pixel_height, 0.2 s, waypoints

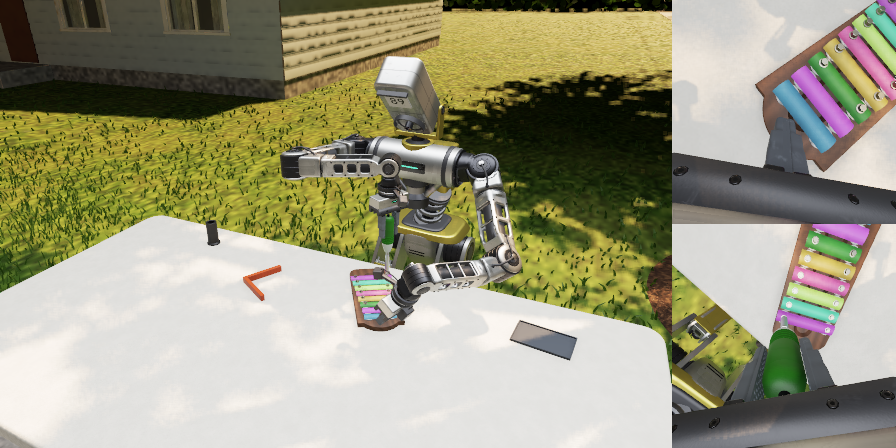R 145 657 1320, 0 100 0, -84 0 -54, 36. L 108 805 1087, -37 84 38, 72 0 69, 0. Base. Camera 835, -1 43 90, 100 2 0

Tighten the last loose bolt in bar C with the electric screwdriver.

R387232173500500500490 L381320025500500499500 B500500500
